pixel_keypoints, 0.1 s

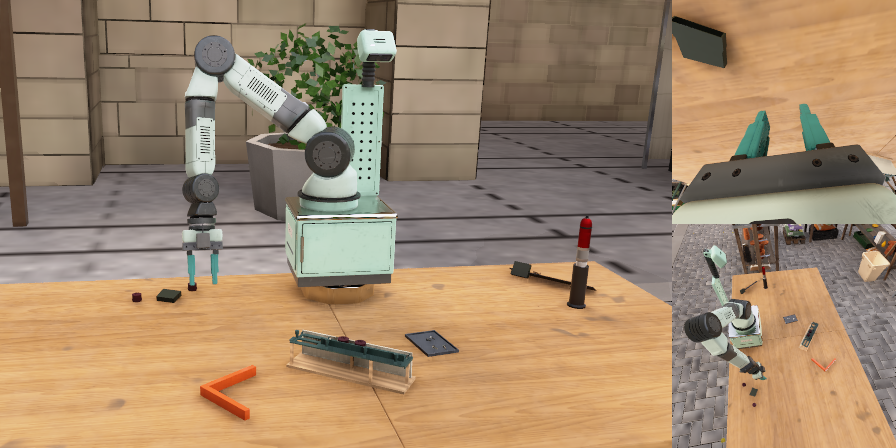R -325 137 1809, 4 100 -4, 97 -3 24, 44. Camera 693, 3 -96 -26

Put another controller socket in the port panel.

R364508520350579519375580513
